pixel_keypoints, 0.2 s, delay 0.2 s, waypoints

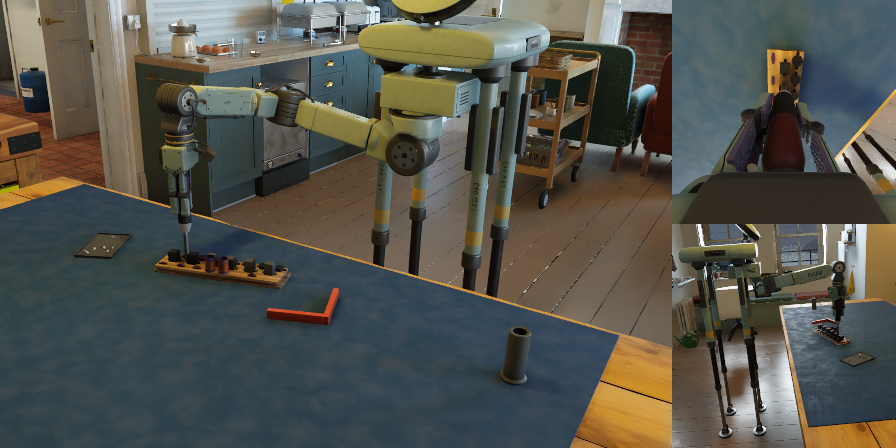R -357 -46 1548, -2 93 37, 20 -36 91, 30. Base. Camera 707, 2 -93 -37

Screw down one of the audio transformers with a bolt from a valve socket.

R345400501347475510350471493 B500500500
